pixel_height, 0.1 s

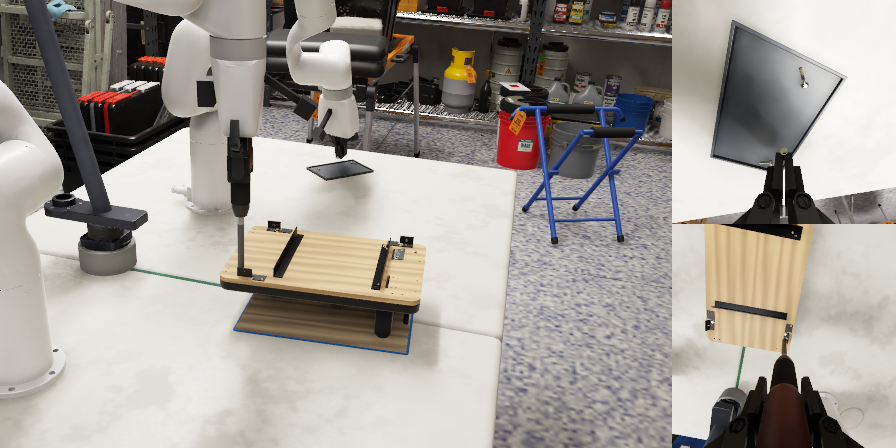R -120 332 957, 2 100 1, 0 1 -100, 34. L 43 560 1756, 11 98 18, -84 0 55, 2. Camera 610, 2 40 91, 100 -5 0

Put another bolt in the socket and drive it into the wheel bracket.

R239161277500500501466 L340147051500500500498
